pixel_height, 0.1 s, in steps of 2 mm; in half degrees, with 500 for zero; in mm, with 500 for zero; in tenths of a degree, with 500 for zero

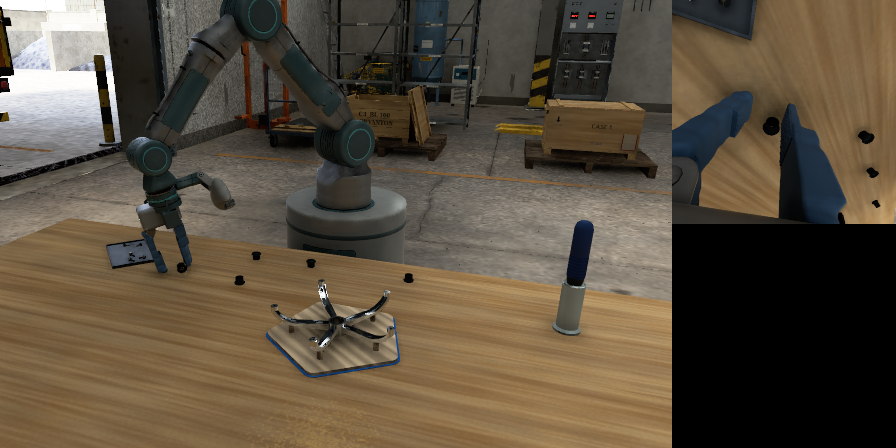R -339 484 1104, 18 98 10, 87 -20 44, 39. Base. Camera 1265, 0 34 94, 100 -1 0

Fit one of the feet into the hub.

R182255396506501502501 B500500500
